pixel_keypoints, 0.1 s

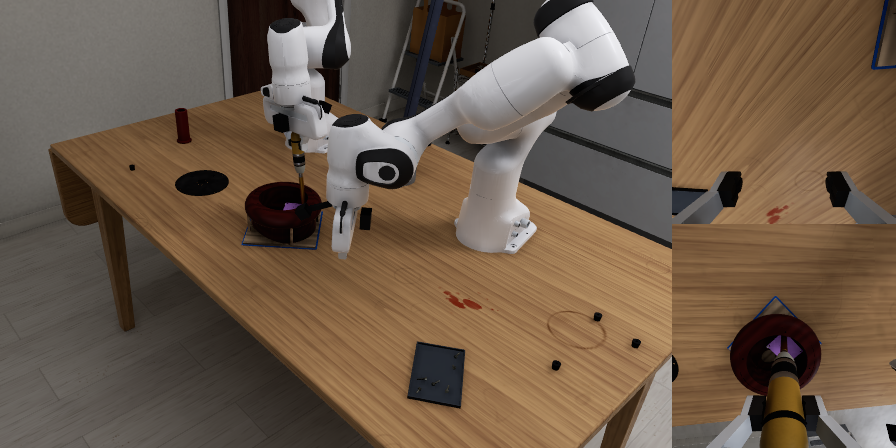R -94 -197 1504, 7 87 49, 66 33 -68, 30. L 20 38 1344, -3 85 53, 14 -52 84, 71. Camera 859, 3 -85 -53

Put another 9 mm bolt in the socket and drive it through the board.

R453305504456374497461378510 L510453500511508500506542500
